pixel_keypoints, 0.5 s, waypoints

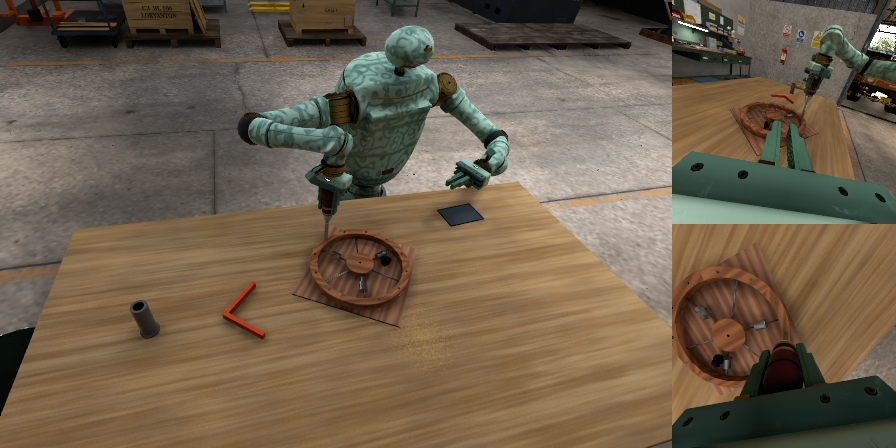R -25 -50 1098, -12 80 59, -86 -38 33, 35. L 377 -131 1189, -83 40 -39, -56 -58 59, 10. Base. Camera 1631, 6 -74 -66

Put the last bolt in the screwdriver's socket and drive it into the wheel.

R495418495497475497484467493 L639420500610435500617442500
